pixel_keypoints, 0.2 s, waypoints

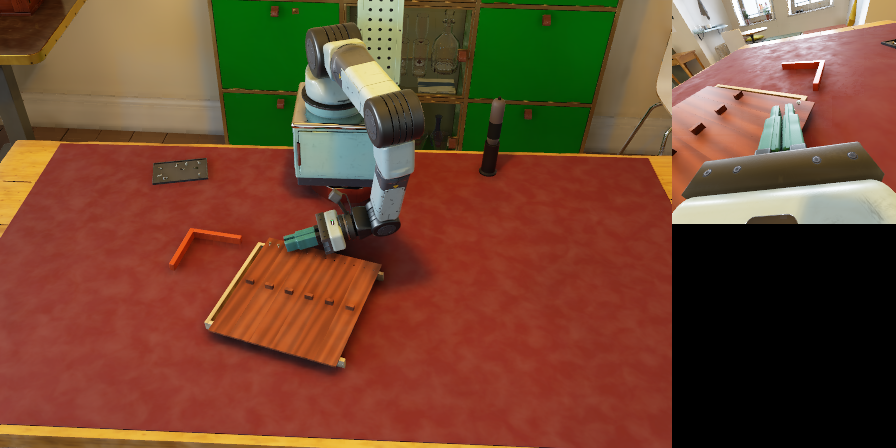R -106 45 1640, -96 27 1, -17 -63 75, 6. Camera 1129, -1 -77 -64

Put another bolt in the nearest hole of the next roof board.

R503506500455536497453519503
